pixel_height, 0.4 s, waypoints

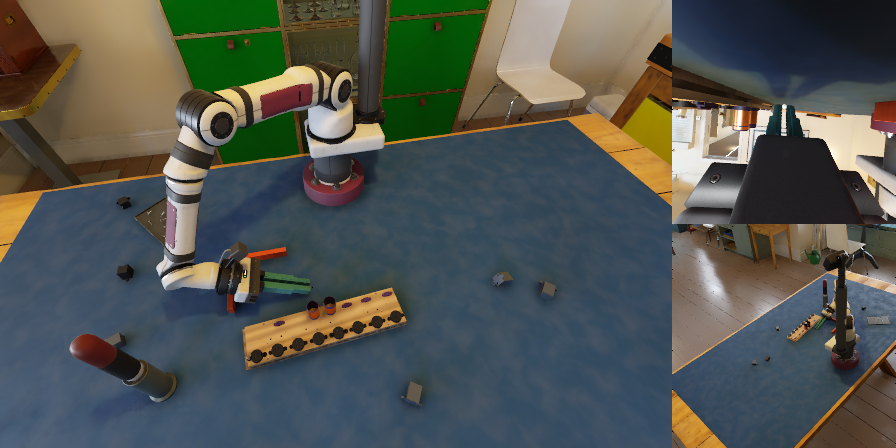R -87 592 324, 89 44 11, -12 1 99, 6. Camera 614, -2 77 64, 100 3 0

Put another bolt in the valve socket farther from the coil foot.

R296290048494498526494
